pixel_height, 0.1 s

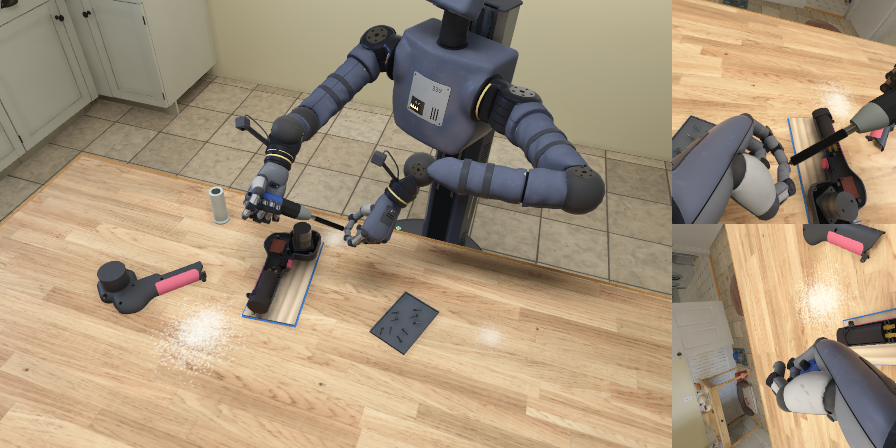R -150 721 745, 13 -5 -99, -57 81 -12, 0, tips 37 64 103, 20 39 69, 5 37 69, -9 34 68, -23 32 67. L 26 841 829, -67 67 33, 15 -31 94, 0, tips 18 -40 106, 19 -52 107, 6 -45 62, -10 -43 56, -22 -42 51. Base. Camera 1016, 0 70 71, 100 0 0

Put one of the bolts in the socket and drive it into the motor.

R258218296501500499500t497510494i500506483m500507482r499506479l501507478 L344231174497498499500t502490495i503512490m500501501r500500500l501501501 B500500500
